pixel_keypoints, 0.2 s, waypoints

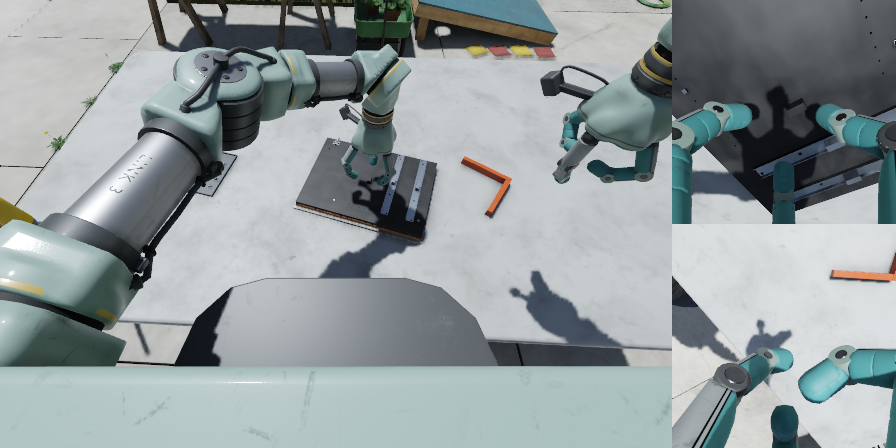R 344 -73 438, 0 52 86, 90 -37 23, 10, tips 0 0 147, 17 10 108, -17 10 109. L 80 -125 697, 1 52 85, 31 -81 49, 56, tips 0 36 147, 31 -18 146, -30 -18 147. Base. Head 0 59. Camera 1366, 0 -52 -86

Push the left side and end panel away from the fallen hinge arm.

R797322501719431499735419502i500500500m500500500 L538364510537405511528442506t500500500i500500500m499500501 B500500500
